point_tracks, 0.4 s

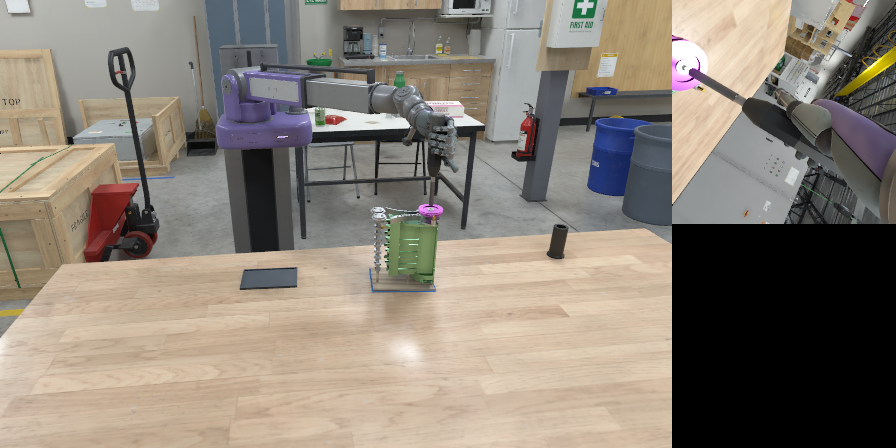R 219 -153 1061, -36 64 -68, 93 21 -30, 0, tips 65 96 79, 21 43 88, 5 34 81, -11 31 76, -28 39 73. Base. Camera 659, -1 -91 -42
0: (443.5, 128.2, 1.142)
1: (428.1, 154.3, 1.064)
2: (436.9, 155.8, 1.058)
3: (0.065, 0.096, 0.079)
4: (0.021, 0.043, 0.088)
5: (0.005, 0.034, 0.081)
6: (-0.011, 0.031, 0.076)
7: (-0.028, 0.039, 0.073)
base: (0.000, 0.000, 0.000)

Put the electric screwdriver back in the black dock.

0: (443.6, 125.0, 1.138)
1: (428.2, 151.2, 1.060)
2: (437.0, 152.6, 1.054)
3: (0.064, 0.096, 0.079)
4: (0.021, 0.042, 0.083)
5: (0.006, 0.033, 0.075)
6: (-0.011, 0.031, 0.071)
7: (-0.028, 0.039, 0.071)
